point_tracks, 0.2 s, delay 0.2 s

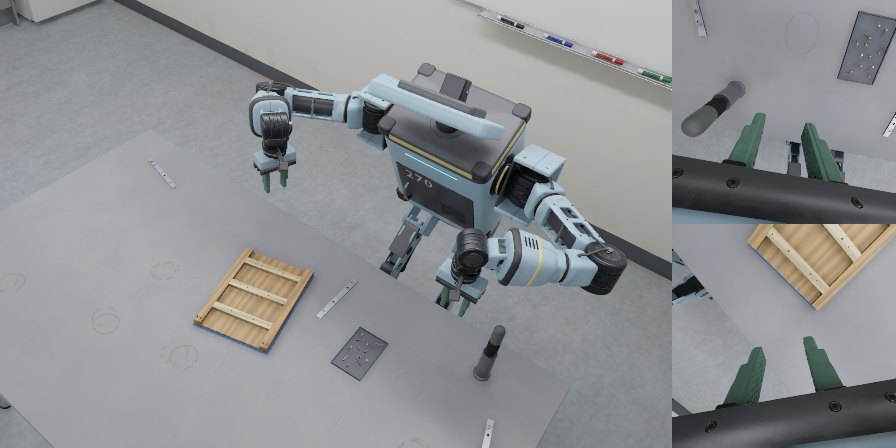R -175 -112 1783, -6 71 70, -84 34 -42, 42. L 291 203 1536, -7 71 70, -79 -47 39, 40. Base. Camera 2212, 7 -71 -70
0: (273.9, 151.1, 1.699)
1: (283.7, 180.8, 1.796)
2: (264.6, 187.6, 1.770)
10: (462.8, 273.3, 1.452)
11: (442.0, 298.6, 1.548)
12: (463.0, 311.3, 1.524)
base: (0.000, 0.000, 0.000)

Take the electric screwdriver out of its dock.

0: (274.0, 151.1, 1.699)
1: (283.8, 180.8, 1.796)
2: (264.6, 187.6, 1.769)
10: (462.9, 273.5, 1.452)
11: (442.0, 298.7, 1.548)
12: (463.1, 311.4, 1.524)
base: (-0.001, 0.071, 0.000)
